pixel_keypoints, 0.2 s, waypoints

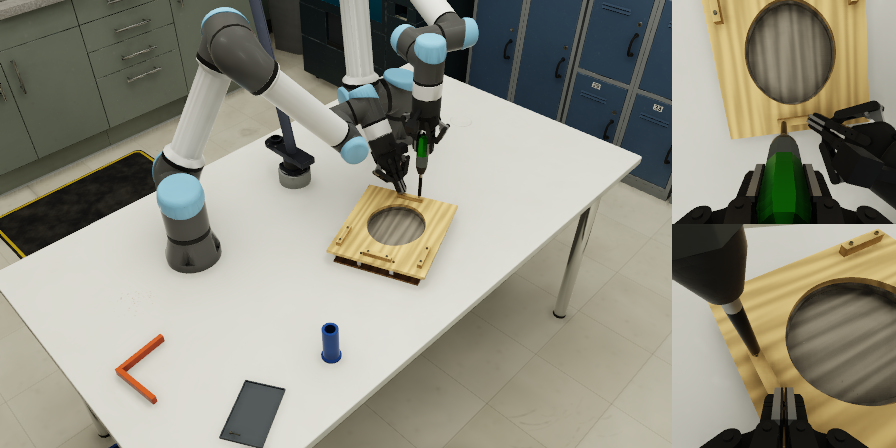R 183 -112 1844, 39 91 12, -81 40 -43, 1. L 234 -213 1722, 2 77 64, -85 -32 42, 30. Camera 1202, -3 -76 -65

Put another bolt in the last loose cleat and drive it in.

R546385501565440501559445501 L589321499579376498592383501
